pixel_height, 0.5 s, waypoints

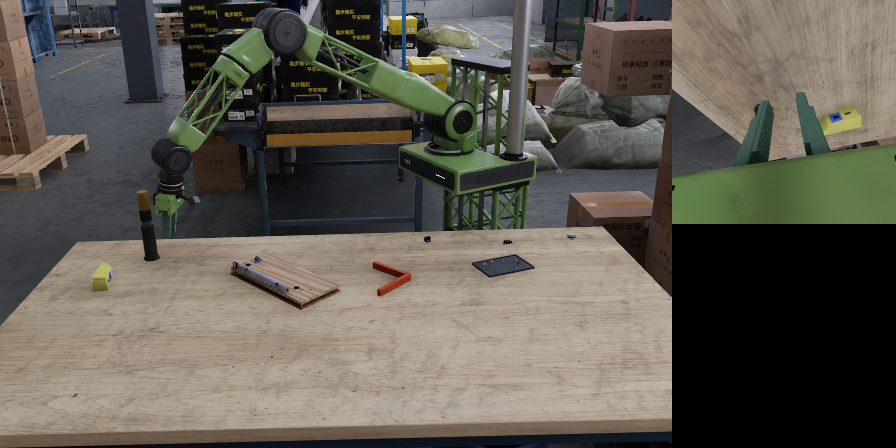R -509 737 1828, -16 99 3, -12 1 -99, 30. Base. Camera 845, -1 37 93, 100 3 0

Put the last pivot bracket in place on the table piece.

R168248073500492501500 B500500500
